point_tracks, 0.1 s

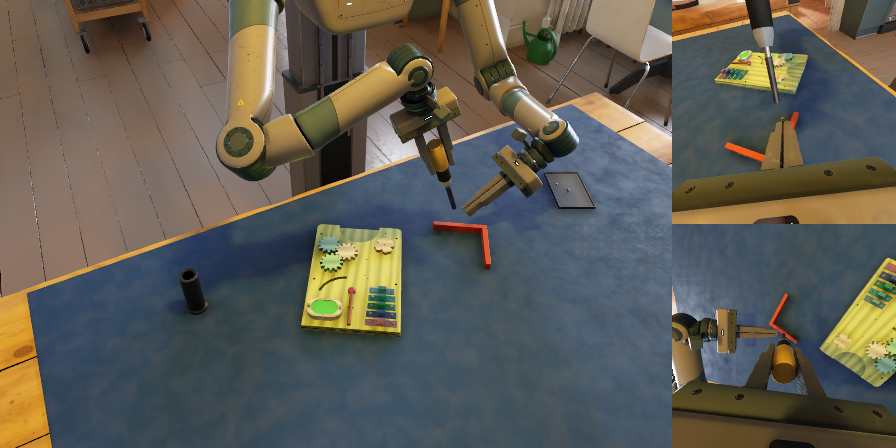R 227 -132 1193, 35 60 72, -89 45 7, 34. L 325 -37 1338, -73 63 26, -31 -66 69, 2. Base. Camera 1736, 0 -72 -69
0: (426.3, 121.9, 1.107)
1: (450.6, 156.7, 1.191)
2: (428.0, 168.0, 1.195)
10: (508.5, 175.8, 1.306)
11: (466.1, 204.9, 1.345)
12: (470.4, 210.6, 1.330)
base: (0.000, 0.000, 0.000)

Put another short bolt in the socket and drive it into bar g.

0: (428.0, 119.7, 1.108)
1: (445.3, 158.0, 1.194)
2: (436.8, 162.3, 1.195)
10: (505.3, 176.5, 1.304)
11: (462.7, 205.5, 1.341)
12: (466.7, 210.8, 1.327)
